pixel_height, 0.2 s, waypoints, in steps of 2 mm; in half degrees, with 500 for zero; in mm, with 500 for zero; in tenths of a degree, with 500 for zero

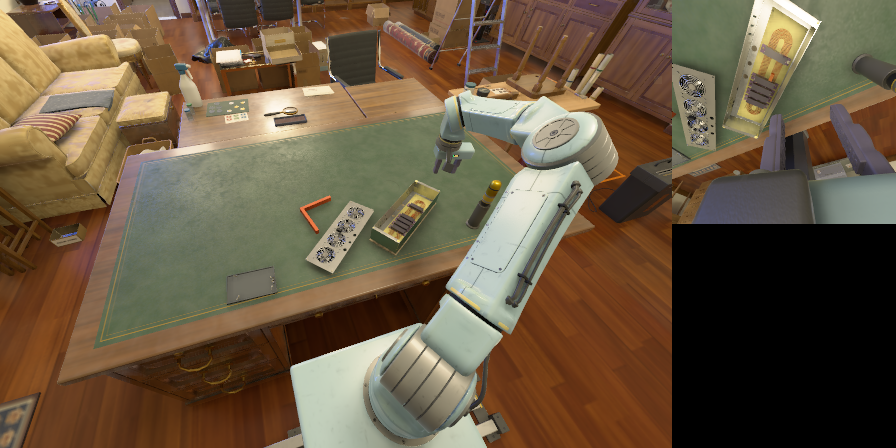R 319 538 680, -1 100 6, 100 0 1, 44. Base. Camera 1525, 0 76 65, 100 0 0

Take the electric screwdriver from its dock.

R455170494498500500500 B500500500
